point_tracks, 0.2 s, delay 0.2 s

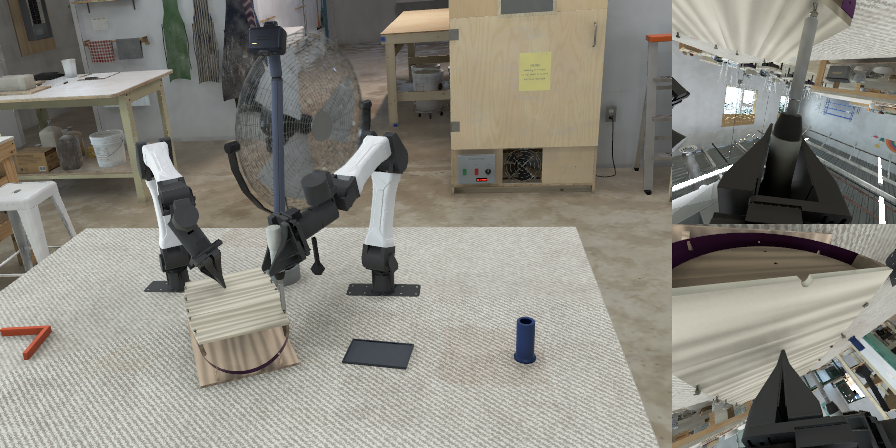R -280 149 1634, 60 80 -2, 75 -55 37, 0. L -144 99 1446, -76 52 -39, 58 26 -77, 29. Camera 852, -8 -92 -37
0: (192.7, 244.6, 1.637)
1: (218.5, 285.7, 1.631)
2: (225.0, 280.9, 1.638)
10: (311.5, 239.3, 1.493)
11: (274.9, 271.9, 1.427)
12: (263.5, 264.8, 1.465)

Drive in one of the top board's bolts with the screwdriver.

0: (192.6, 244.6, 1.637)
1: (218.4, 285.7, 1.631)
2: (224.9, 280.9, 1.638)
10: (311.7, 241.0, 1.495)
11: (274.0, 272.9, 1.433)
12: (264.9, 267.2, 1.464)
